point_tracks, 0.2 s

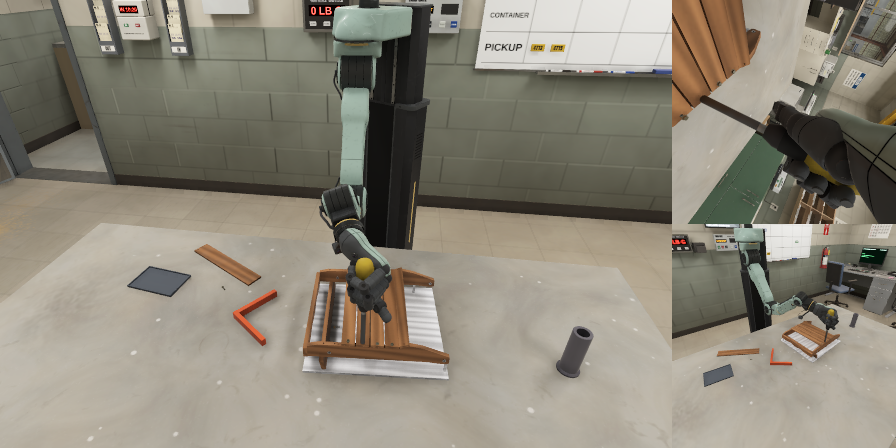R 26 168 772, -42 73 -53, 91 29 -31, 0, tips 79 115 95, 28 40 87, 7 38 84, -14 33 70. Base. Camera 768, -1 -85 -53
0: (372.3, 262.4, 0.836)
1: (343.8, 310.6, 0.775)
2: (353.5, 314.5, 0.768)
3: (0.079, 0.115, 0.095)
4: (0.028, 0.040, 0.087)
5: (0.007, 0.038, 0.084)
6: (-0.014, 0.033, 0.070)
base: (0.000, 0.000, 0.000)

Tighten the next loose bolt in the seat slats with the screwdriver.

0: (372.4, 264.4, 0.839)
1: (343.9, 312.6, 0.777)
2: (353.6, 316.4, 0.771)
3: (0.079, 0.115, 0.096)
4: (0.028, 0.040, 0.083)
5: (0.007, 0.040, 0.077)
6: (-0.015, 0.038, 0.066)
